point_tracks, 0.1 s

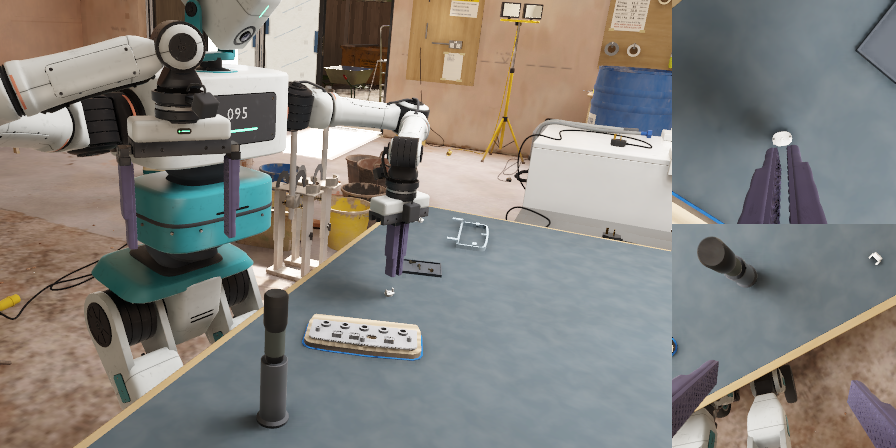R -220 13 847, -6 94 32, -88 10 -46, 128. L 125 98 1277, -5 94 33, 79 -16 59, 8. Base. Camera 566, 6 -94 -33
0: (179.9, 149.9, 0.808)
1: (231.7, 226.8, 0.881)
2: (128.2, 237.9, 0.813)
10: (397.9, 215.9, 1.237)
11: (397.6, 267.1, 1.285)
12: (388.1, 269.7, 1.269)
base: (0.000, 0.000, 0.000)

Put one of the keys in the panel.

10: (396.5, 217.4, 1.240)
11: (397.1, 268.8, 1.286)
12: (387.3, 271.5, 1.269)
